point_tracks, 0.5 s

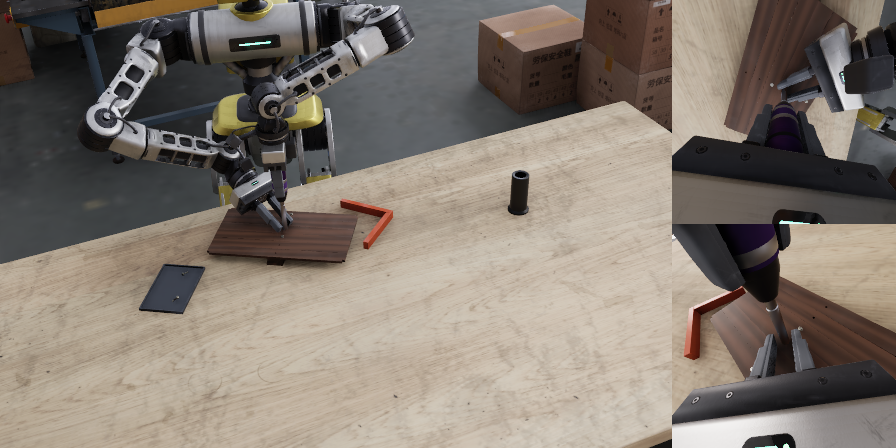R -121 -3 1893, 65 72 -23, -71 46 -54, 22. L -123 -82 1827, 7 81 59, -3 -59 81, 33. Base. Camera 1139, -7 -81 -59
0: (248.1, 183.7, 1.921)
1: (288.2, 217.4, 1.904)
2: (274.3, 226.0, 1.881)
10: (272.5, 137.7, 1.756)
11: (279.0, 178.7, 1.848)
12: (278.4, 192.2, 1.805)
base: (0.000, 0.000, 0.000)

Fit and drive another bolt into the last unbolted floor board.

0: (243.6, 177.3, 1.918)
1: (283.6, 211.4, 1.903)
2: (269.7, 219.9, 1.881)
10: (267.8, 113.2, 1.711)
11: (274.7, 158.5, 1.796)
12: (274.3, 167.4, 1.767)
